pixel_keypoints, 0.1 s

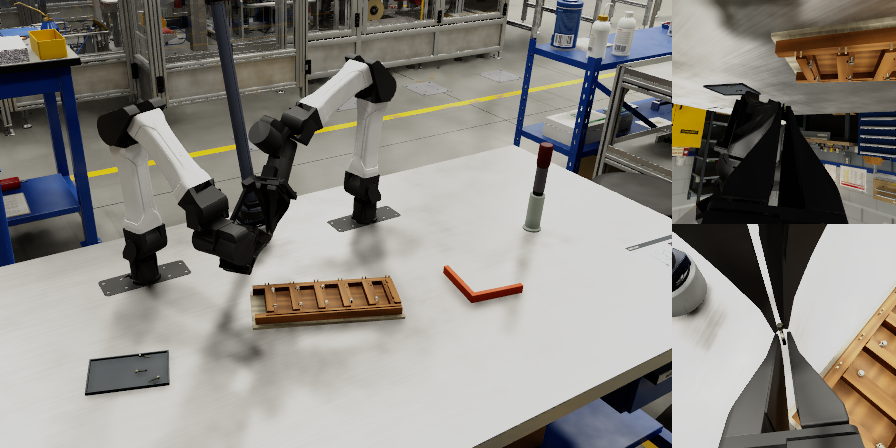R -154 27 1525, 51 23 83, 84 9 -54, 8. L -145 11 1540, -21 93 -31, 95 12 -29, 6. Camera 873, 2 -88 -48

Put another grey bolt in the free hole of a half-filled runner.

R395498500425516499433517502 L447433500439507501430505499
